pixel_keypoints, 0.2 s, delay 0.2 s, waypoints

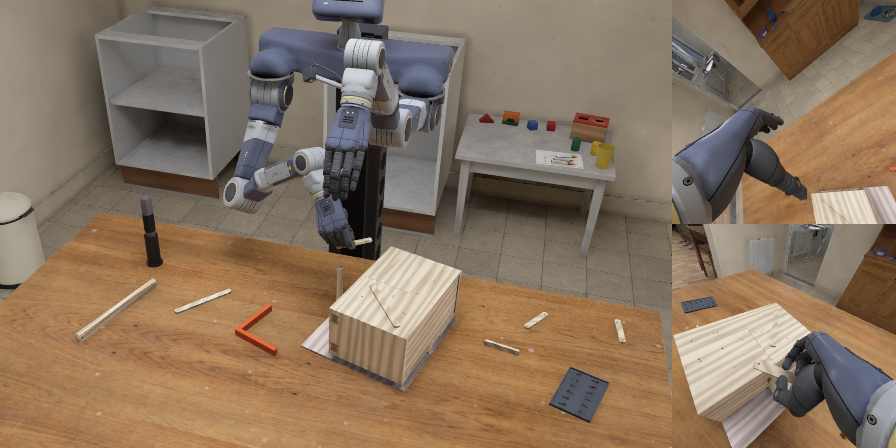R 43 53 1802, 43 75 49, 2 54 -84, 3, tips 17 33 107, 19 57 108, 7 45 63, -10 43 56, -22 42 51. L 5 -89 1392, -2 85 53, 28 -51 81, 96, tips 15 12 123, 21 -106 124, 4 -106 125, -13 -107 122, -28 -104 102. Base. Camera 1230, 2 -85 -53

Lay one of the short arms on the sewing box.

R539483505552536506553541509t501510493i501490495m500500500r500500500l500500500 L503346500 B500500500
